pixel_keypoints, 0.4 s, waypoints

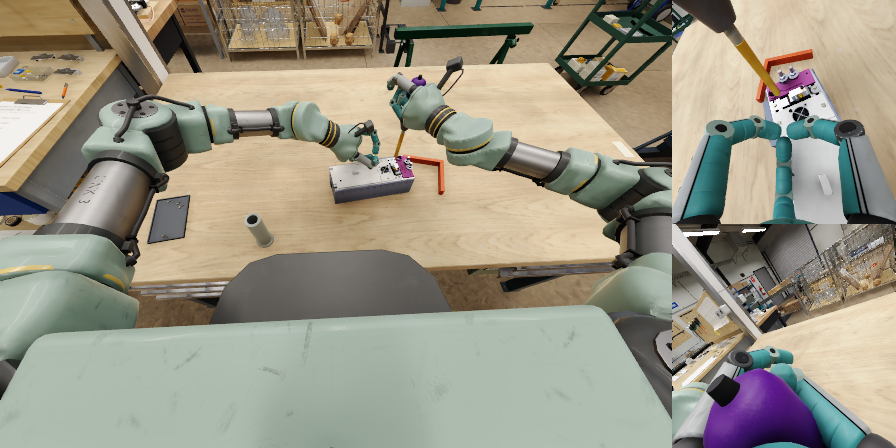R 127 -331 532, -55 -73 41, 39 22 90, 12, tips 0 3 136, -14 -8 57, 19 -12 85. L 112 -191 637, 80 15 59, 24 81 -54, 8, tips 0 12 133, 10 -6 133, -10 -6 133. Base. Camera 564, 0 -49 -87

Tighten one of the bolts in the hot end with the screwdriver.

R583332541548290549549299529t500503499i527520464m459514436 L505375499541405496536393503t500500500i500500500m501501500 B500500500
